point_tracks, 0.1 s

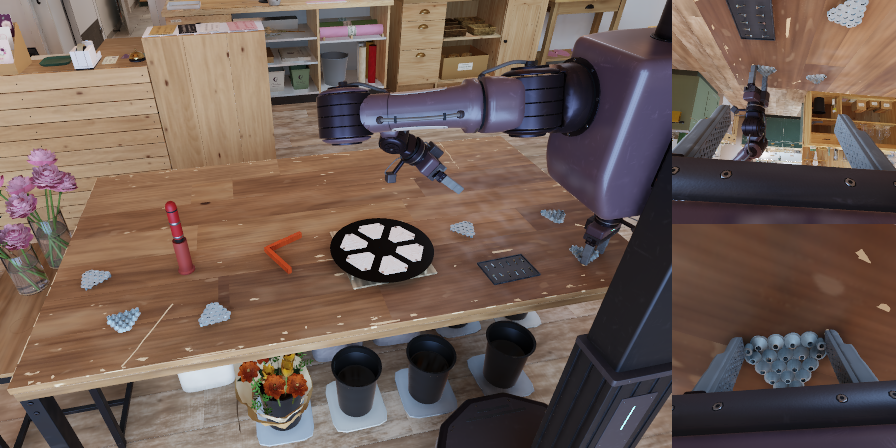R 761 92 1370, 1 81 58, -81 35 -48, 76. L 297 -120 1213, 76 43 49, -20 -56 80, 100. Base. Camera 1644, -1 -82 -58
0: (605.1, 220.9, 1.300)
1: (600.5, 247.8, 1.393)
2: (582.9, 260.3, 1.347)
10: (417.6, 154.2, 1.154)
11: (439.6, 166.5, 1.261)
12: (457.8, 188.6, 1.164)
base: (0.000, 0.000, 0.000)

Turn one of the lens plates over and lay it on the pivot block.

0: (605.5, 219.1, 1.297)
1: (600.0, 246.8, 1.388)
2: (584.1, 258.0, 1.346)
10: (418.3, 154.3, 1.157)
11: (440.7, 165.8, 1.263)
12: (458.9, 188.0, 1.167)
base: (0.000, 0.000, -0.001)
